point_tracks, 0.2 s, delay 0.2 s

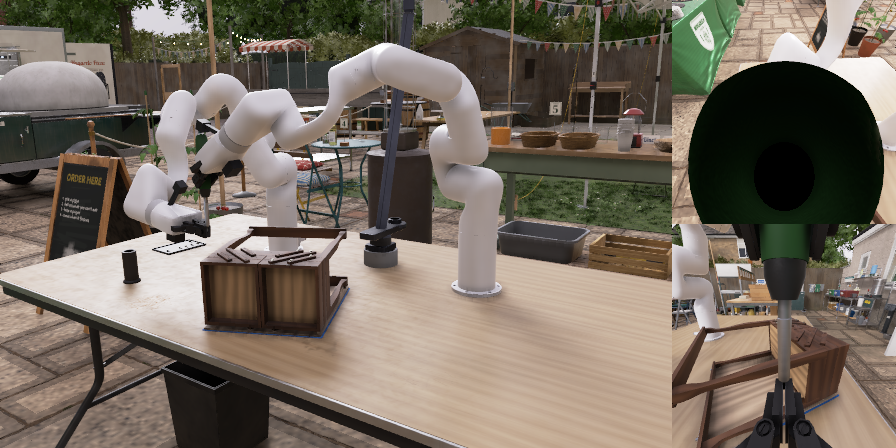R -336 14 1542, 79 25 -56, -60 20 -77, 2. L -314 -114 1490, -56 51 66, 67 -20 72, 29. Camera 544, -3 -97 -23
0: (169.6, 217.1, 1.609)
1: (203.9, 227.7, 1.550)
2: (197.2, 229.5, 1.534)
10: (227.0, 146.7, 1.412)
11: (213.2, 174.5, 1.508)
12: (196.4, 177.4, 1.473)

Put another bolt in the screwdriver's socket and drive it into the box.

0: (169.6, 217.1, 1.609)
1: (206.2, 227.1, 1.556)
2: (194.8, 230.1, 1.528)
10: (227.0, 146.6, 1.412)
11: (208.1, 175.2, 1.497)
12: (201.3, 176.3, 1.483)
